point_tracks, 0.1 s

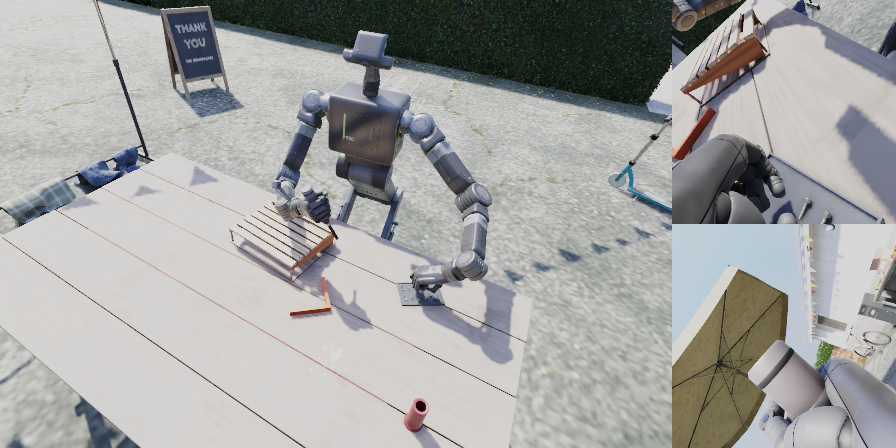R -8 -87 1066, 88 -40 -26, -2 52 -85, 0, tips 35 62 104, 19 35 73, 5 35 74, -9 29 69, -20 28 68. L 297 222 1199, -9 75 66, 88 36 -29, 6, tips 18 -32 106, 18 -62 108, 6 -44 74, -10 -40 66, -22 -39 60. Base. Camera 948, 5 -76 -65
0: (298.9, 210.4, 1.098)
1: (332.4, 192.9, 1.075)
2: (332.2, 195.9, 1.058)
3: (0.035, 0.062, 0.104)
4: (0.019, 0.035, 0.073)
5: (0.005, 0.035, 0.074)
6: (-0.009, 0.029, 0.069)
7: (-0.020, 0.028, 0.068)
10: (430.8, 264.2, 1.119)
11: (425.0, 289.2, 1.195)
12: (417.7, 286.0, 1.202)
13: (0.018, -0.032, 0.106)
14: (0.018, -0.062, 0.108)
15: (0.006, -0.044, 0.074)
16: (-0.010, -0.040, 0.066)
17: (-0.022, -0.039, 0.060)
base: (0.000, 0.000, 0.000)

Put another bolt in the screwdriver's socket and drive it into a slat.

0: (298.8, 210.1, 1.097)
1: (332.4, 192.7, 1.075)
2: (332.2, 195.7, 1.057)
3: (0.034, 0.073, 0.097)
4: (0.021, 0.045, 0.055)
5: (0.006, 0.040, 0.051)
6: (-0.010, 0.042, 0.049)
7: (-0.022, 0.039, 0.047)
10: (430.9, 266.3, 1.131)
11: (424.8, 290.9, 1.206)
12: (417.6, 287.7, 1.213)
13: (0.018, -0.031, 0.106)
16: (-0.010, -0.040, 0.065)
17: (-0.021, -0.039, 0.060)
